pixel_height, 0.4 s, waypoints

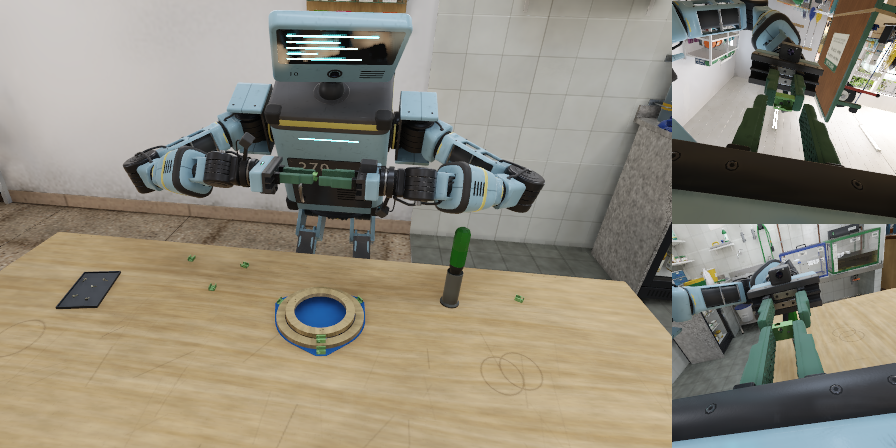R -53 337 852, 99 0 -12, -12 1 -99, 20. L -15 336 847, -99 0 14, -14 0 -99, 34. Base. Camera 656, 1 47 88, 100 -2 0

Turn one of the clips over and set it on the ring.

R308175319500500500481 L319176320501501501500 B500500500
